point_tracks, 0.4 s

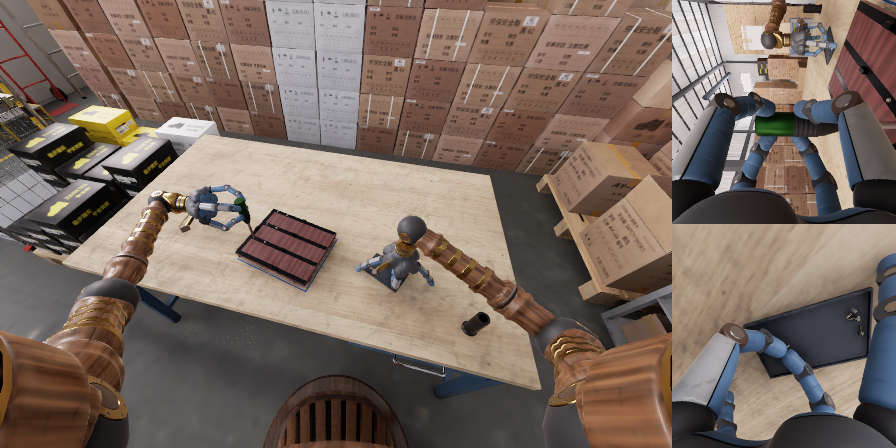R 217 198 910, 0 64 77, 22 -75 63, 0, tips 0 -9 163, 134 0 167, 0 10 163, -134 0 167. L -331 -54 843, 100 8 -5, -7 99 8, 39, tips 0 31 176, 30 2 177, -1 -28 177, -28 -1 177. Base. Head 0 50. Camera 834, 0 -64 -77
0: (399.4, 259.0, 0.818)
1: (392.8, 278.3, 0.904)
2: (393.1, 273.6, 0.916)
3: (0.000, -0.009, 0.163)
4: (0.134, 0.000, 0.167)
5: (0.000, 0.010, 0.163)
6: (-0.134, 0.000, 0.167)
10: (205.9, 204.8, 0.849)
11: (239.1, 215.8, 0.845)
12: (239.8, 198.7, 0.841)
13: (0.000, 0.031, 0.176)
14: (0.030, 0.002, 0.177)
15: (-0.001, -0.028, 0.177)
16: (-0.028, -0.001, 0.177)
base: (0.000, 0.000, 0.000)
head: (0.001, 0.874)

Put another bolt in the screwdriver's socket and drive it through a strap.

0: (399.1, 259.2, 0.819)
1: (392.5, 278.5, 0.905)
2: (392.9, 273.8, 0.917)
3: (0.000, -0.010, 0.163)
5: (0.000, 0.011, 0.163)
10: (205.9, 204.7, 0.848)
11: (239.2, 213.6, 0.844)
12: (239.7, 200.8, 0.841)
13: (-0.003, 0.011, 0.166)
14: (0.000, -0.018, 0.158)
15: (0.018, 0.004, 0.156)
16: (0.002, 0.017, 0.157)
head: (-0.002, 0.875)
